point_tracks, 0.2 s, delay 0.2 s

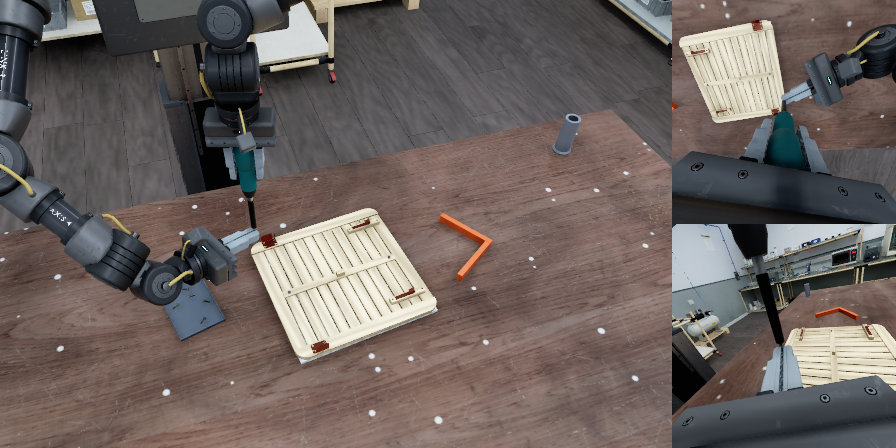R -165 22 1129, 71 -38 59, 69 54 -48, 2. L -156 -92 1010, -2 67 75, -100 0 -3, 34. Base. Camera 1007, 1 -67 -74
0: (197.6, 260.2, 1.058)
1: (246.6, 231.4, 1.135)
2: (253.5, 237.5, 1.124)
10: (238.2, 114.4, 0.920)
11: (229.9, 169.9, 1.009)
12: (261.3, 169.9, 1.010)
base: (0.000, 0.000, 0.000)

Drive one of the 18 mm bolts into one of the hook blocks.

0: (197.6, 260.2, 1.058)
1: (246.5, 231.3, 1.135)
2: (253.7, 237.7, 1.124)
10: (238.3, 115.7, 0.922)
11: (240.1, 170.3, 1.013)
12: (251.4, 172.0, 1.010)
